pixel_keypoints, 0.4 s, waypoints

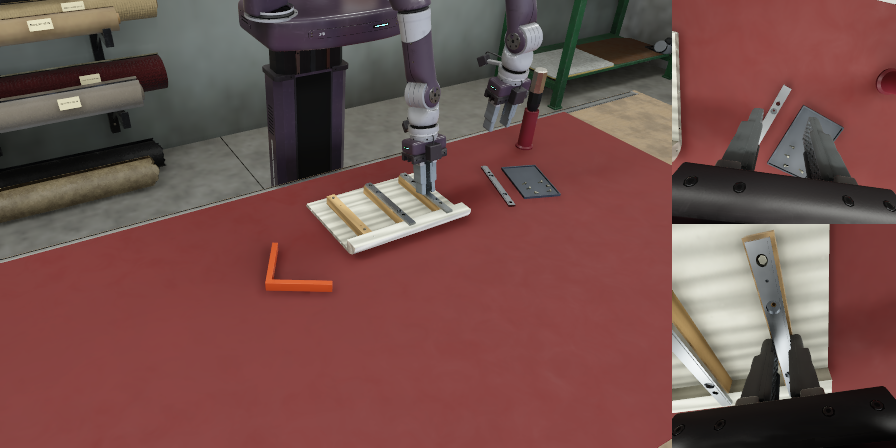R 213 -88 1400, 9 91 40, 87 -27 41, 16. L 403 -253 1468, -8 73 68, 88 -27 39, 44. Base. Camera 1543, 1 -81 -58

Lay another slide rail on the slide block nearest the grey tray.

R586372501579448497598440503 L672284500
